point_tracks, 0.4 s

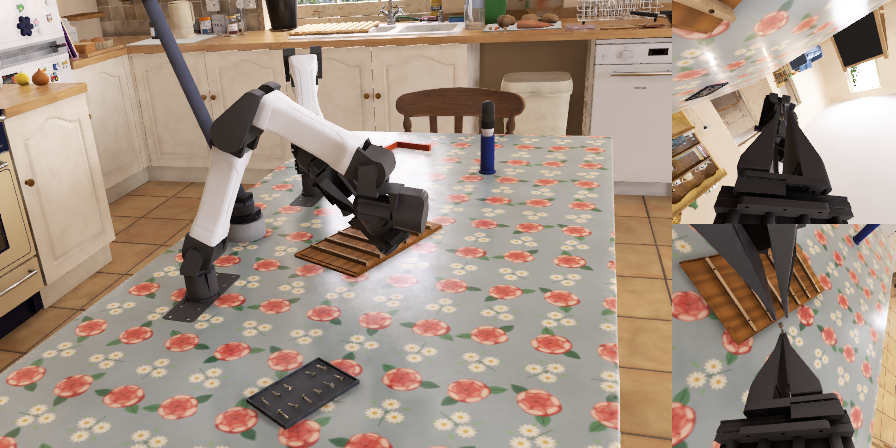R 73 -8 1333, 23 28 93, 74 -68 2, 2. L 60 -22 1368, 53 54 -65, 73 -68 3, 12. Camera 1389, -7 -92 -38
0: (359.9, 199.4, 1.221)
1: (367.9, 222.5, 1.333)
2: (376.1, 215.0, 1.333)
10: (333.6, 182.2, 1.447)
11: (370.5, 206.8, 1.369)
12: (358.9, 217.5, 1.368)

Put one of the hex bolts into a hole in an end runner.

0: (359.9, 199.2, 1.221)
1: (368.3, 221.8, 1.333)
2: (375.8, 214.9, 1.333)
10: (333.6, 181.5, 1.443)
11: (370.7, 205.7, 1.364)
12: (359.0, 216.6, 1.363)
